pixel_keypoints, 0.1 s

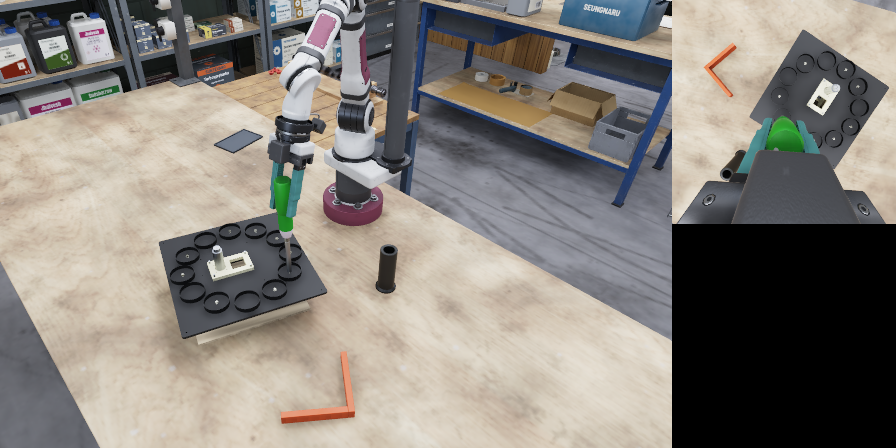R -103 -34 937, -17 89 41, -78 -38 50, 34. Camera 810, 1 -79 -61

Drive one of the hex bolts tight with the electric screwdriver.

R455387502455481505439469500
